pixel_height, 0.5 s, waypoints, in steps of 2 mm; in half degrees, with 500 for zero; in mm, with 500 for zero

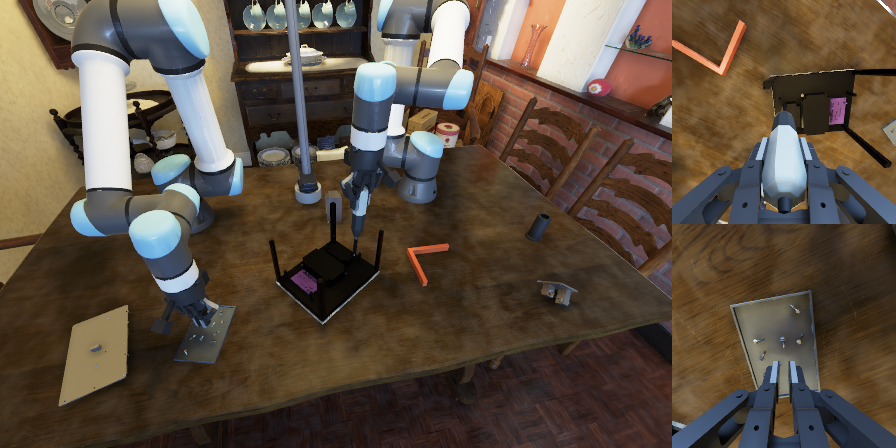R -318 630 390, -1 100 1, -97 -1 25, 10. L 60 441 603, -5 100 0, -75 -3 -67, 32. Camera 1446, 0 66 76, 100 0 0

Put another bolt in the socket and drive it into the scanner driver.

R200325401503482516500 L358201497500500500490
